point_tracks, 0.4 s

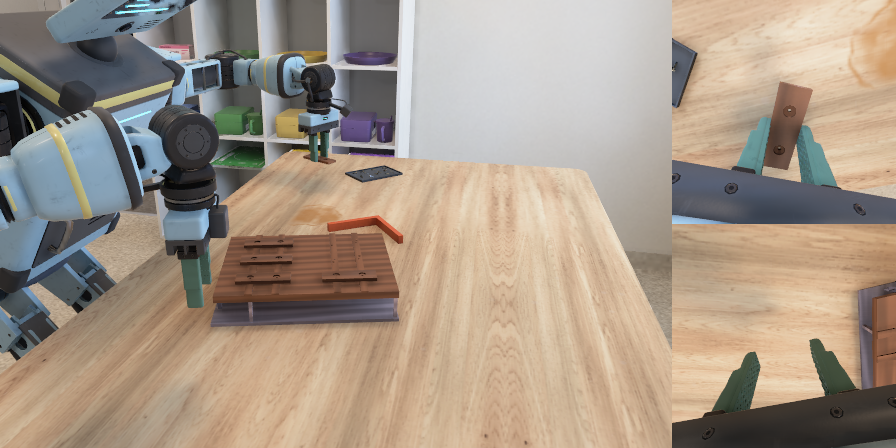R -186 85 784, 1 93 38, -4 -38 92, 54. L -46 -187 1578, 0 92 38, -66 29 -69, 29. Base. Camera 1286, -1 -93 -38
0: (189.5, 202.9, 0.739)
1: (193.4, 299.3, 0.750)
2: (203.1, 273.1, 0.818)
10: (317.6, 111.1, 1.532)
11: (312.0, 156.6, 1.561)
12: (324.2, 152.9, 1.595)
base: (0.000, 0.000, 0.000)

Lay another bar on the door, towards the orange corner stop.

0: (189.5, 203.0, 0.739)
1: (193.5, 299.4, 0.750)
2: (203.1, 273.2, 0.818)
10: (321.6, 118.6, 1.440)
11: (319.7, 165.8, 1.478)
12: (324.2, 163.8, 1.494)
